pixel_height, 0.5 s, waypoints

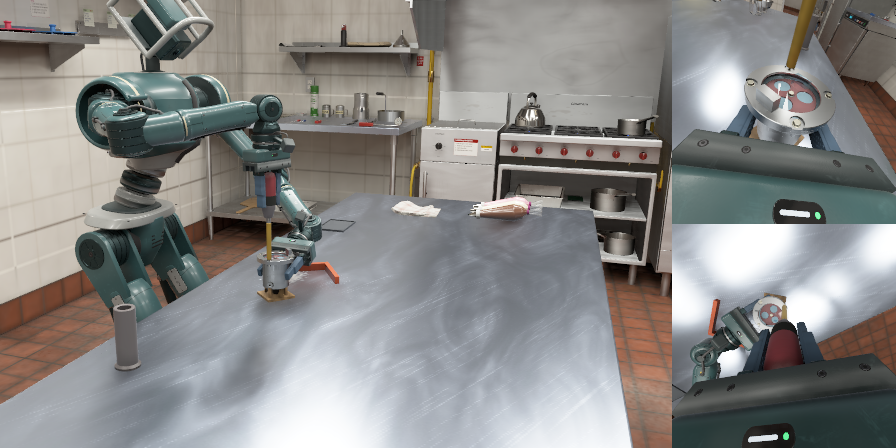R -150 310 1493, 3 100 -3, -61 0 -79, 36. L -140 492 1527, -37 30 -88, -92 0 39, 63. Base. Camera 553, 0 24 97, 100 -1 0

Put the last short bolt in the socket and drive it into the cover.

R268202237500500500464 L274271061500500500490
